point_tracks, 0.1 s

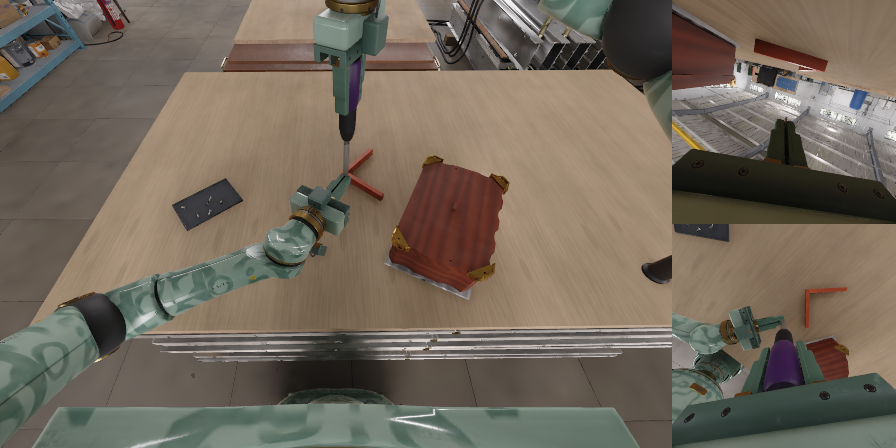R 20 -200 418, 1 55 83, 50 -73 48, 34. L 16 -93 566, 50 -68 53, -86 -42 28, 2. Base. Head 0 56. Camera 526, 0 -56 -83
0: (350.7, 4.2, 0.318)
1: (339.4, 106.7, 0.405)
2: (355.5, 89.8, 0.431)
10: (312.0, 217.2, 0.502)
11: (338.0, 178.2, 0.569)
12: (346.9, 182.0, 0.563)
base: (0.000, 0.000, 0.000)
head: (0.001, 0.978)

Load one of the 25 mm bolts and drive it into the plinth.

0: (350.7, 6.8, 0.320)
1: (341.1, 106.7, 0.409)
2: (354.2, 92.9, 0.431)
10: (312.1, 216.9, 0.501)
11: (337.9, 177.3, 0.567)
12: (347.2, 181.2, 0.560)
head: (0.003, 0.976)
